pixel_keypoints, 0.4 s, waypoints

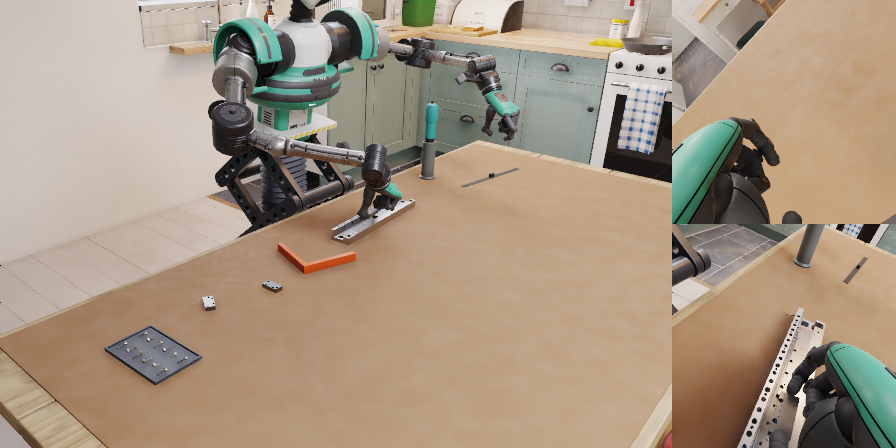R 86 -28 1598, -27 78 57, 61 -32 73, 21, tips 16 22 107, 17 72 108, 6 45 63, -10 43 56, -22 42 51. L 468 -244 1829, -1 91 40, -56 -34 75, 29, tips 16 -17 107, 16 -77 108, 7 -44 74, -10 -40 66, -21 -39 60. Base. Camera 658, 1 -91 -41

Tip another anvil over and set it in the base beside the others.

R546426503530486508535480501t500510497i502490496m500500500r500500500l501499501 L664311500652369502667376498t500500500i500501500m500500500r500500500l500500500 B500500500
